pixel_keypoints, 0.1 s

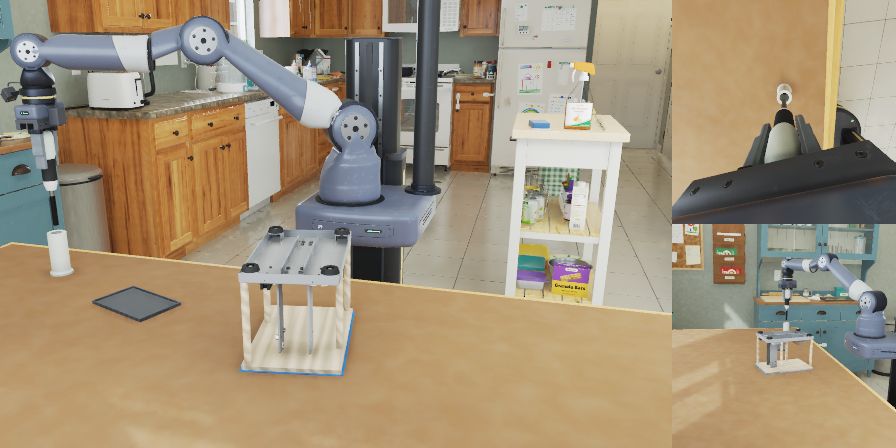R -608 -132 1304, 0 96 28, 10 -28 96, 34. Base. Camera 484, 0 -96 -28

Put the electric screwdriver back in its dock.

R206340507212426520217423495 B500500500
